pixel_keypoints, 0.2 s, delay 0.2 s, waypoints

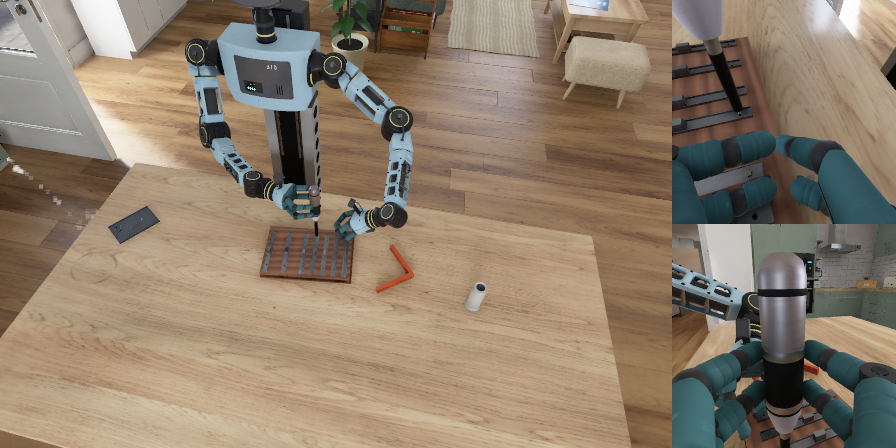R -70 -56 1331, 89 33 -30, -45 69 -57, 25, tips 18 -21 131, 19 21 130, -19 21 130, -19 -21 130. L 5 3 1438, -76 13 64, 37 -72 59, 0, tips 1 0 132, 19 -13 105, -19 -13 106, -19 13 106. Base. Camera 1166, -1 -64 -77

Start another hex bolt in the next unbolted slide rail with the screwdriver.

R444455502479467499474478505t500521492i499469485m499469485r501531485 L529491499502496500500502500t500500500i500500500m500500500r500500500 B500501500
